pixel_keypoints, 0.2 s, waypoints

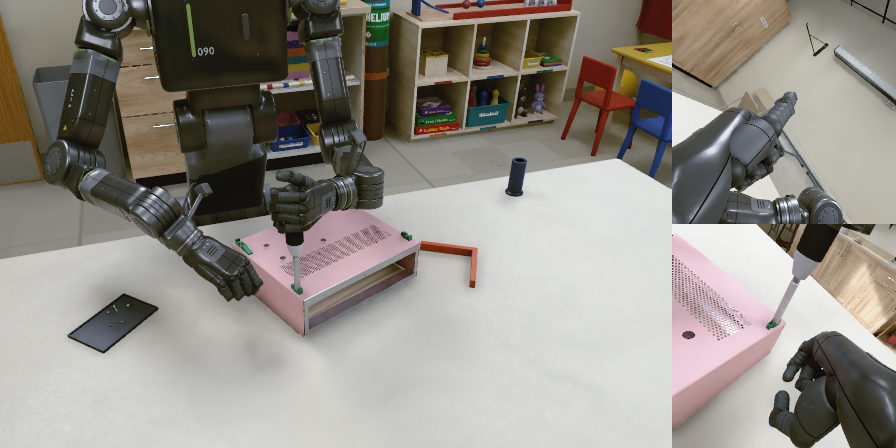R -174 130 1139, 24 75 62, 86 14 -50, 4, tips 18 33 106, 18 60 107, 6 44 74, -10 40 66, -21 39 59. L -133 -50 1024, -100 -5 -6, -3 -40 91, 0, tips 66 -95 80, 22 -42 78, 5 -35 71, -11 -33 69, -29 -46 77. Base. Camera 792, 0 -85 -52

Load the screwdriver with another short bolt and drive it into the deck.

R385533500402599501414604499t500501500i500500500m500500500r500500500l500500500 L491465504423455503422462503t498499500i500500496m500498496r500498496l500500499 B500500500
